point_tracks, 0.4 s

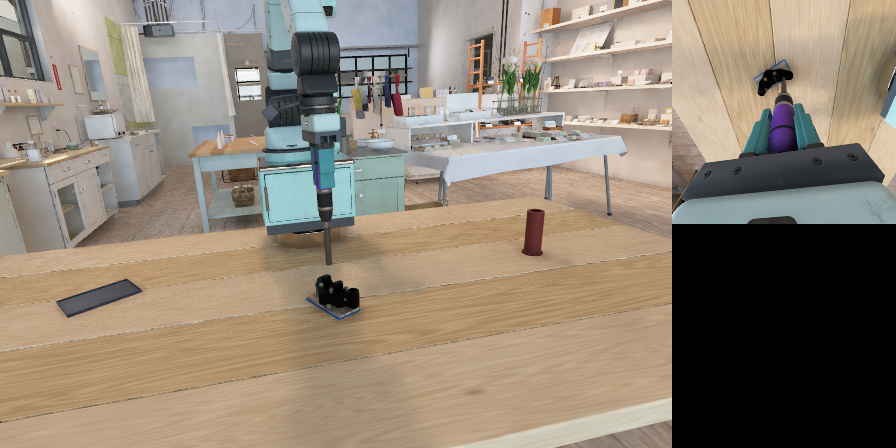R -23 -84 772, 6 95 29, -32 -26 91, 30. Camera 392, -6 -95 -29
0: (318.3, 114.2, 0.737)
1: (326.6, 181.3, 0.749)
2: (319.0, 177.0, 0.795)

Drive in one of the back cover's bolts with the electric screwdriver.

0: (316.0, 123.4, 0.741)
1: (322.0, 188.5, 0.767)
2: (319.0, 186.6, 0.785)
